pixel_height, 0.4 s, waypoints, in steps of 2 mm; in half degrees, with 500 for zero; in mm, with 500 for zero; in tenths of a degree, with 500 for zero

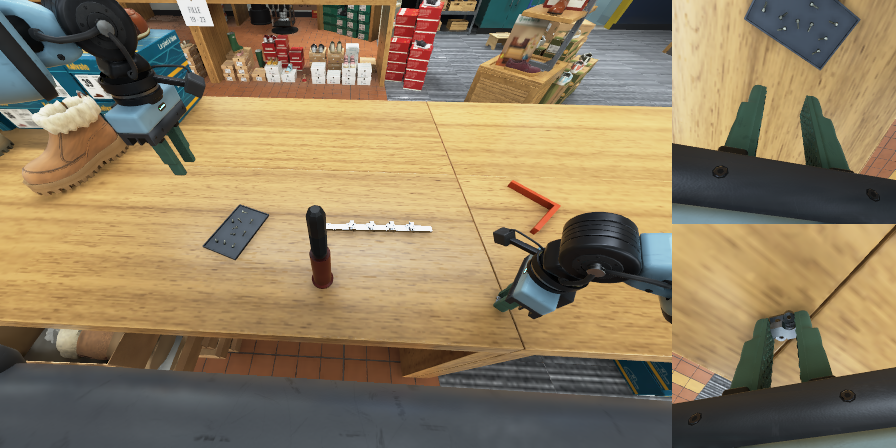R 343 467 159, 0 100 0, 67 0 74, 19. L -296 281 364, 0 100 0, -4 0 -100, 30. Base. Camera 1242, 0 80 60, 100 0 0

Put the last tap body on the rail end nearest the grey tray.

R507297395500501500481 L181161481500501500500 B500499500
